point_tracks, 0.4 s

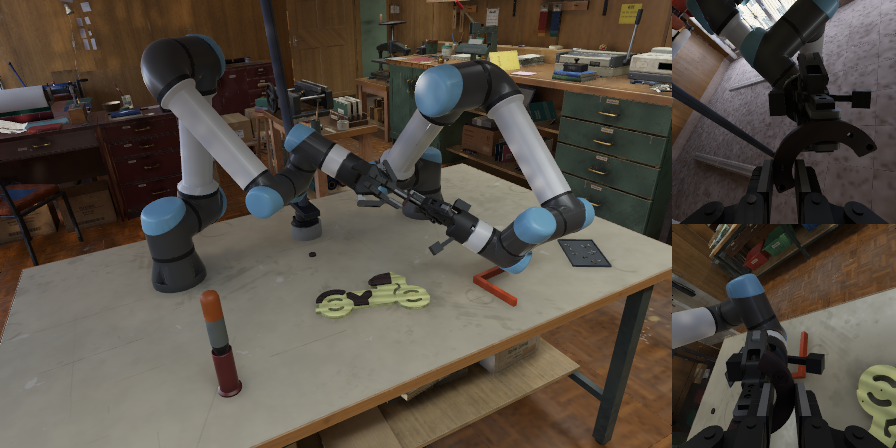R 144 -63 1095, 85 52 -7, -53 84 -12, 17. L 201 -59 1128, -85 -52 8, 3 -19 -98, 16. Camera 1445, -7 -90 -44
0: (352.3, 170.7, 1.104)
1: (398.9, 190.2, 1.097)
2: (391.0, 203.0, 1.093)
10: (458.9, 224.3, 1.119)
11: (418.0, 197.2, 1.110)
12: (415.1, 200.8, 1.146)

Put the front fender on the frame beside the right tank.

0: (338.8, 167.3, 1.091)
1: (381.6, 193.9, 1.089)
2: (376.6, 200.6, 1.089)
10: (458.7, 224.3, 1.119)
11: (418.4, 196.4, 1.104)
12: (414.3, 201.3, 1.152)
